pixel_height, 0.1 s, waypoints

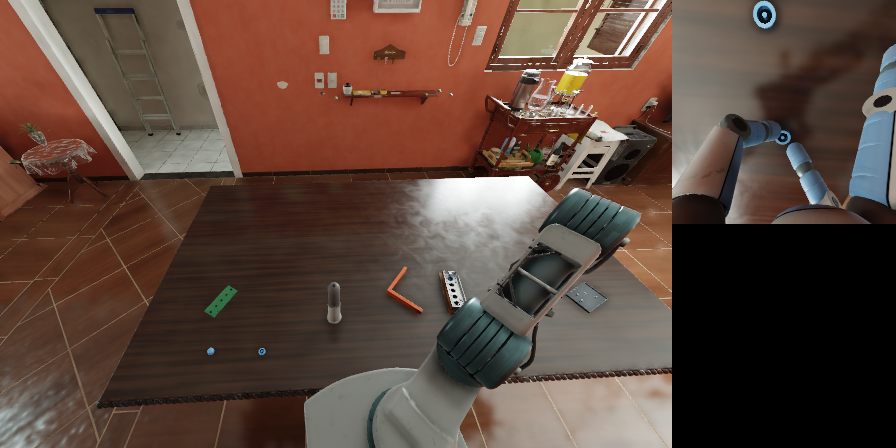R 565 784 417, 1 100 0, -80 1 60, 17, tips 0 -18 158, 124 0 138, 0 18 158, -124 0 138. Base. Head -11 44. Camera 807, 0 70 72, 100 0 0

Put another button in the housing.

R503303023500499500491t500506500i501500500m500495500r499500500 B500500500
